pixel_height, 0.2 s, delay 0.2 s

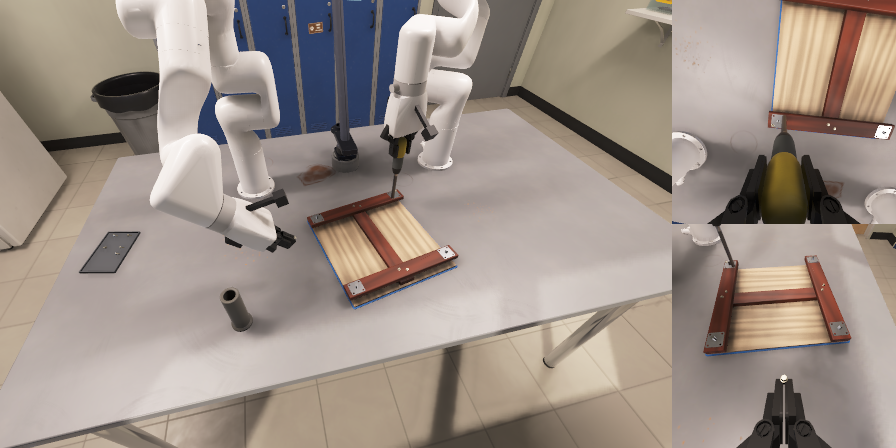R -132 529 479, 65 73 21, 30 0 -95, 2. L 166 443 736, 0 100 1, -87 0 -50, 34. Camera 658, -1 71 71, 100 2 0

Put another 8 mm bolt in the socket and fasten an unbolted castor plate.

R283238130500500500498 L400144217500500500466
